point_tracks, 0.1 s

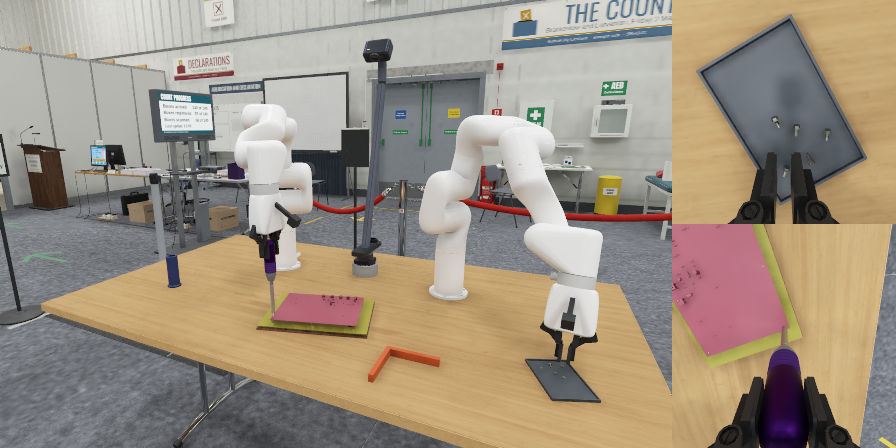R -183 64 1099, 4 97 23, -51 21 -83, 31. L 522 290 916, -14 99 2, -83 -13 55, 11. Camera 547, -1 -97 -23
0: (264.5, 203.3, 1.071)
1: (273.9, 244.1, 1.120)
2: (261.6, 249.0, 1.077)
10: (572.3, 298.4, 0.914)
11: (556.4, 348.4, 0.925)
12: (571.9, 352.5, 0.908)

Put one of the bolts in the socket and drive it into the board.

0: (264.5, 202.9, 1.071)
1: (270.2, 245.2, 1.107)
2: (265.4, 247.2, 1.090)
10: (571.8, 300.2, 0.915)
11: (556.4, 350.2, 0.925)
12: (571.9, 354.3, 0.908)
